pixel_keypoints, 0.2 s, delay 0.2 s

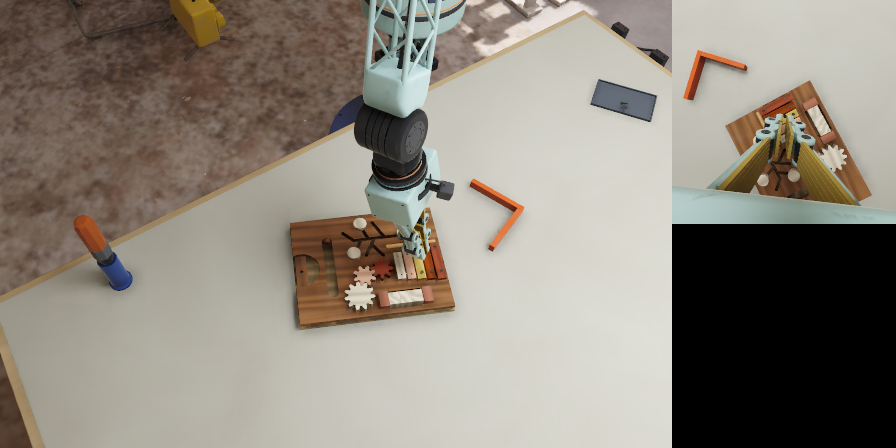R 161 44 1170, 23 56 80, -47 78 -41, 6. Base. Camera 1103, -1 -55 -83

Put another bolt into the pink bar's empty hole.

R561504513571549510567562512 B500500500
